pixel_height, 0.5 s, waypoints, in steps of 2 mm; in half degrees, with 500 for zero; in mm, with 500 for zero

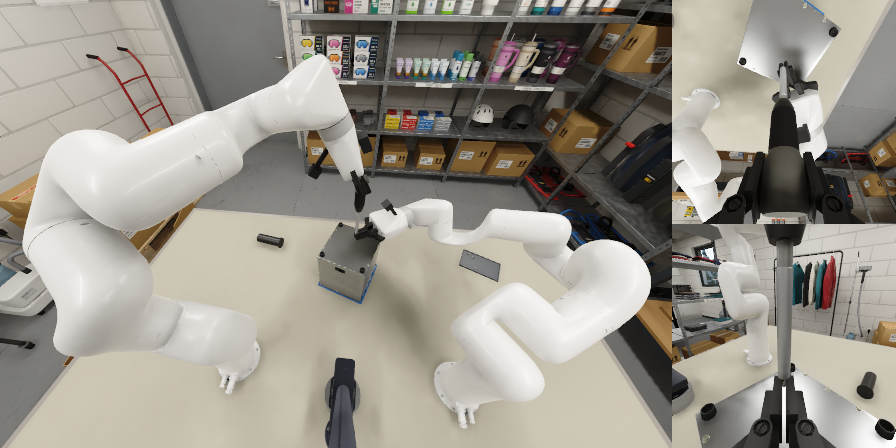R 85 556 480, -91 4 -40, -40 0 91, 3. L 66 347 472, 42 91 1, -3 0 100, 34. Camera 1568, 0 73 68, 100 0 0

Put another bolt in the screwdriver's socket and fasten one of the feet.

R361232506500500500515 L361181612500500500486
